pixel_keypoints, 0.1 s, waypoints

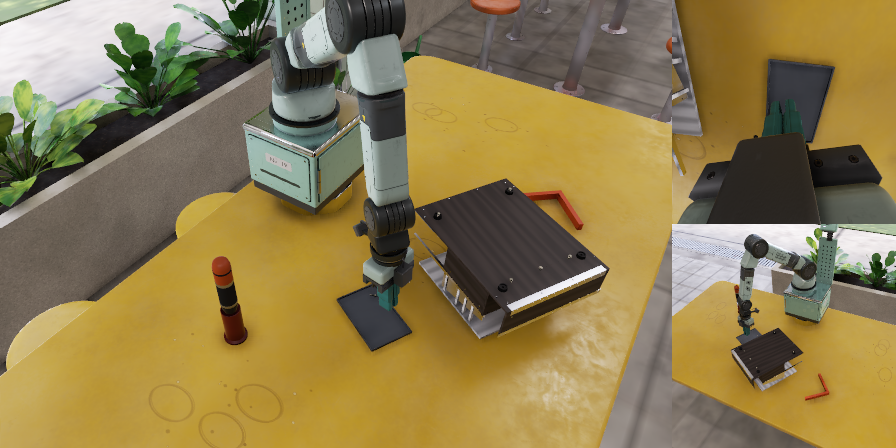R 105 154 1078, 6 77 63, -71 48 -52, 6. Camera 911, 0 -73 -68

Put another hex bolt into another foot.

R581491482593569460585576464
